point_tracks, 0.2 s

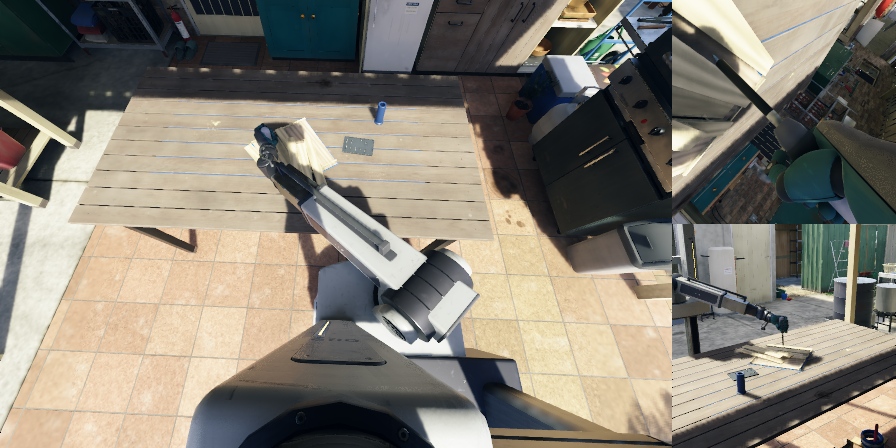R -249 -383 916, 40 -79 46, -91 -29 30, 0, tips 35 65 102, 19 32 74, 5 28 74, -9 25 69, -20 27 70. Base. Camera 884, 0 -36 -93
0: (257.7, 148.0, 0.860)
1: (276.2, 129.8, 0.913)
2: (272.2, 129.0, 0.919)
3: (0.035, 0.065, 0.102)
4: (0.019, 0.032, 0.074)
5: (0.005, 0.028, 0.074)
6: (-0.009, 0.025, 0.069)
7: (-0.020, 0.027, 0.070)
base: (0.000, 0.000, 0.000)

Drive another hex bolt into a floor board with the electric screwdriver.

0: (257.6, 147.9, 0.860)
1: (276.2, 129.7, 0.912)
2: (272.2, 128.9, 0.918)
3: (0.034, 0.068, 0.101)
4: (0.019, 0.032, 0.073)
5: (0.005, 0.029, 0.073)
6: (-0.009, 0.028, 0.051)
7: (-0.017, 0.028, 0.049)
